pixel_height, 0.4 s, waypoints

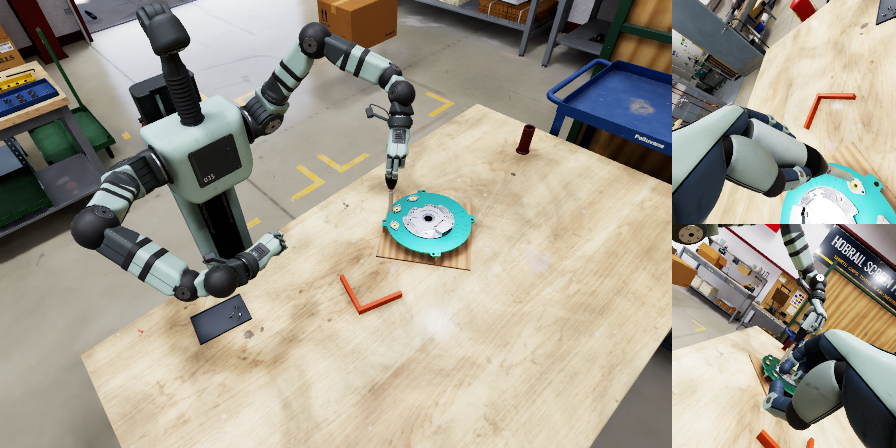R -206 786 682, 20 80 57, 65 -55 53, 3, tips 15 28 91, 15 51 92, 5 36 62, -8 34 56. L 103 728 890, -4 100 -4, 11 5 99, 27, tips 13 -19 104, 20 -59 105, 5 -58 105, -8 -36 47. Base. Camera 983, -5 72 69, 100 7 0

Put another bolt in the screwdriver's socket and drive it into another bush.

R261259169474479496501t500500499i501500500m500500500r500500500 L394176227501490500485t503471489i497515495m500512496 B500500500
